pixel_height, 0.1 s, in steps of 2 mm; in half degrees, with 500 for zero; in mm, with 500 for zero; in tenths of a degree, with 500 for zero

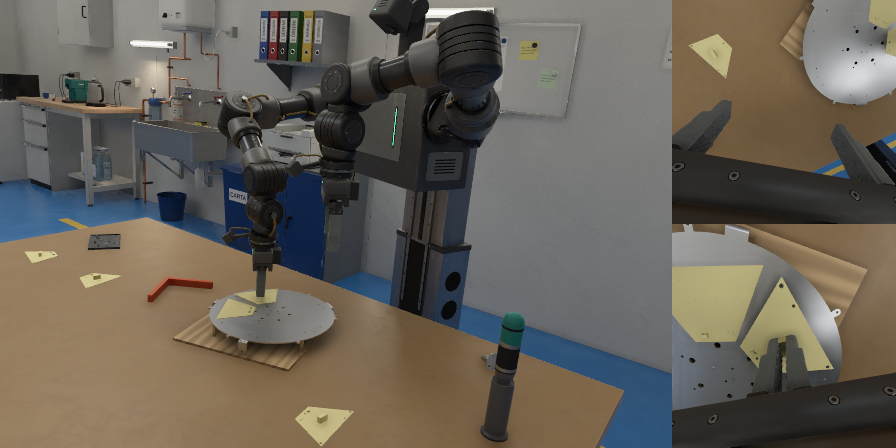R -150 534 1265, -1 100 1, -16 -1 99, 7. L 14 306 1024, 0 100 0, -7 0 100, 110. Base. Camera 1353, 2 26 96, 100 -7 0

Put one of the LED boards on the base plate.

R259291408500500500493 L330235524 B500500500
